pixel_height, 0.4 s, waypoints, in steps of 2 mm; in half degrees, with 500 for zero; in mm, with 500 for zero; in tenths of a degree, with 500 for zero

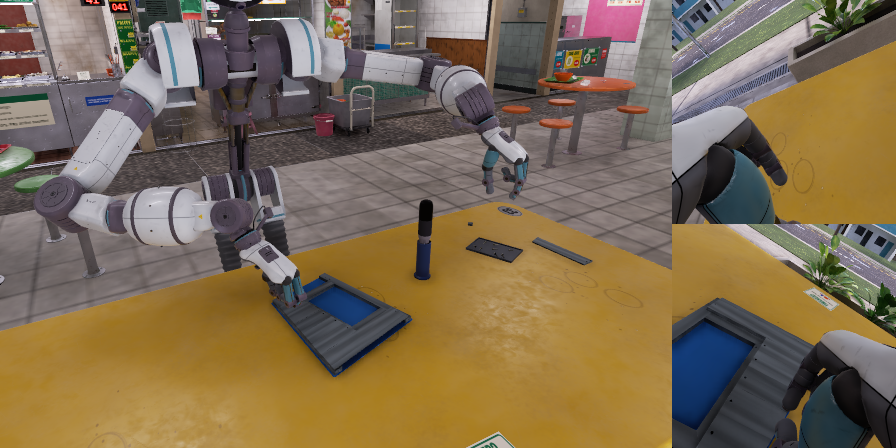R -136 641 945, 10 99 7, 71 -2 -71, 2, tips 24 42 133, 27 75 135, 9 54 93. L 444 453 1183, 1 100 1, -75 0 66, 27, tips 21 -23 153, 22 -87 155, 9 -54 92. Base. Camera 1458, -1 42 91, 100 3 0

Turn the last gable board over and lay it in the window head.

R286302409500500500499t500501500i500499500m500500500 L522196487500466499473t502471494i504529492m500501496 B500500500
